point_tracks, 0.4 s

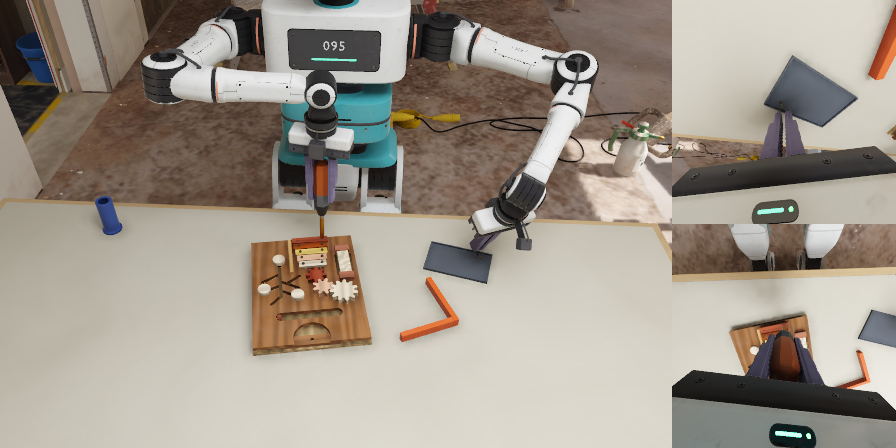R -32 -67 1304, -1 76 65, 97 16 -17, 33. L 336 48 1377, -15 42 89, -94 22 -26, 6. Base. Camera 975, 0 -75 -66
0: (320.3, 148.2, 1.225)
1: (309.2, 191.5, 1.308)
2: (332.3, 195.1, 1.299)
10: (497.1, 221.7, 1.270)
11: (472.2, 244.6, 1.374)
12: (481.9, 242.0, 1.381)
base: (0.000, 0.000, 0.000)

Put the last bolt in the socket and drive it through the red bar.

0: (320.3, 147.5, 1.223)
1: (311.3, 191.1, 1.306)
2: (330.1, 194.0, 1.298)
10: (497.1, 221.8, 1.270)
11: (471.8, 244.7, 1.374)
12: (482.3, 242.0, 1.381)
